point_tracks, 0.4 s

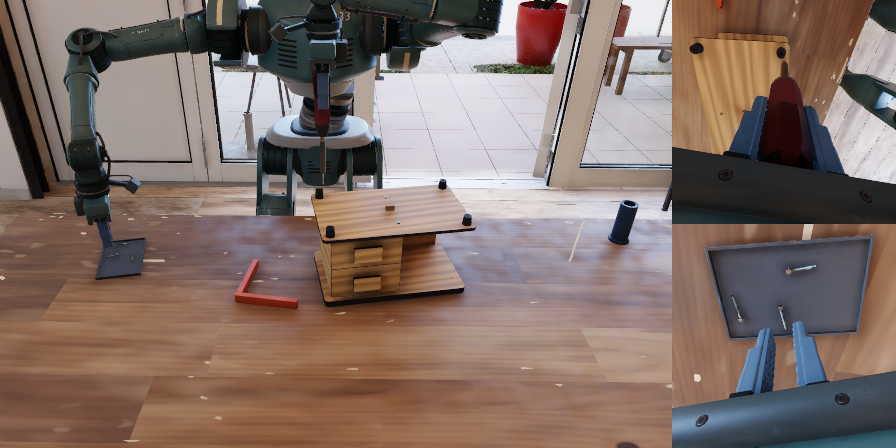R -522 34 1273, 0 85 53, 35 50 -79, 18. L -24 -245 1100, 0 85 52, 2 -52 85, 31. Base. Camera 753, 0 -85 -53
0: (94.0, 191.8, 1.209)
1: (105.8, 233.6, 1.288)
2: (106.3, 242.3, 1.258)
10: (322.1, 36.0, 1.038)
11: (323.2, 94.3, 1.122)
12: (322.3, 103.0, 1.079)
base: (0.000, 0.000, 0.000)

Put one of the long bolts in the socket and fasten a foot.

0: (95.7, 197.4, 1.219)
1: (107.2, 238.8, 1.297)
2: (107.7, 247.4, 1.267)
10: (322.0, 35.3, 1.037)
11: (322.9, 96.3, 1.109)
12: (322.6, 99.7, 1.091)
